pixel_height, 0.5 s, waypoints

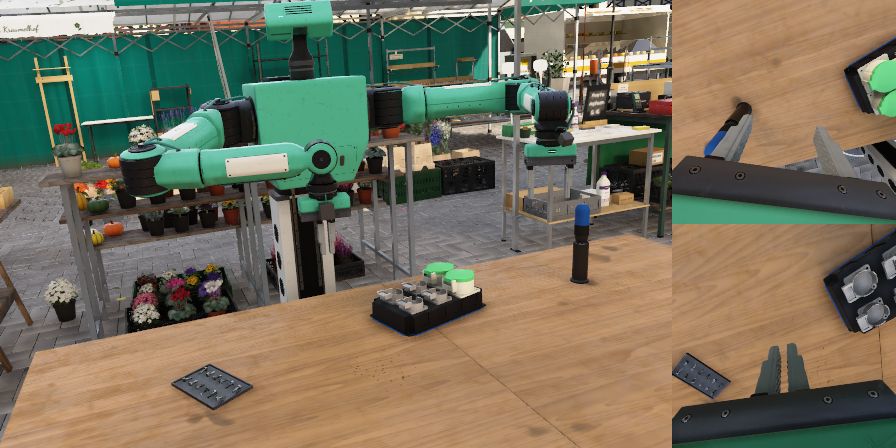R -48 389 1209, 0 100 0, 98 0 18, 8. L 495 331 1342, 0 100 0, -99 0 15, 72. Base. Camera 600, -2 27 96, 100 7 0

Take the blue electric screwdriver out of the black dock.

R267287165499557500501 L582183266501445499500 B500500500
